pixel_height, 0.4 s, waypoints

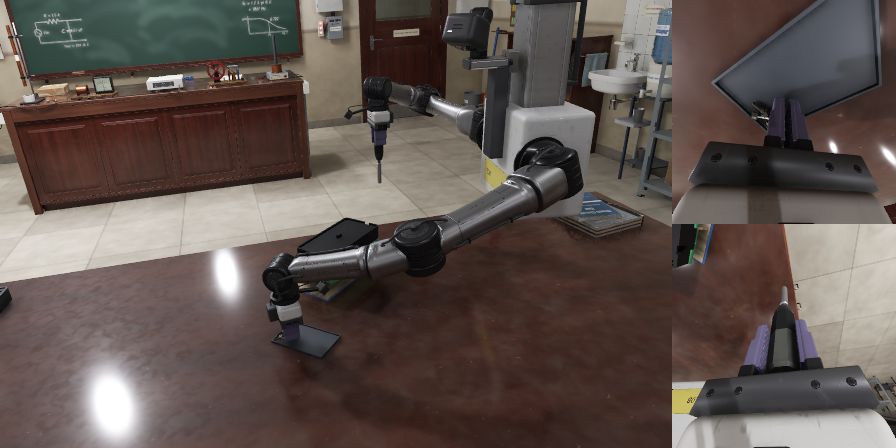R 120 454 1699, 0 100 1, -20 -1 98, 29. L -155 755 1041, 4 100 0, 31 -1 -95, 4. Base. Camera 779, -2 41 91, 100 6 0

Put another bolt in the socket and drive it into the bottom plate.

R378146330500500500471 L298316064501507516502 B500500500
